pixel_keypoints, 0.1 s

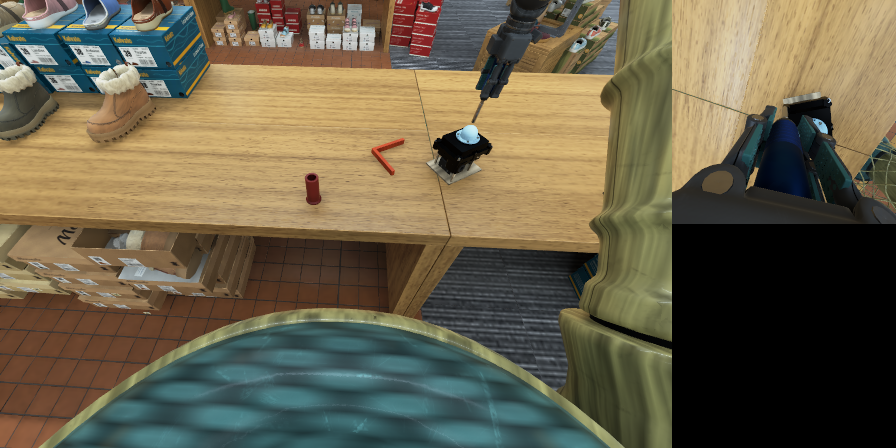R 444 -396 807, -2 57 82, -1 82 -57, 31. Base. Camera 656, 0 -59 -81

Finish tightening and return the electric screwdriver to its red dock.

R669231507647295495649301517
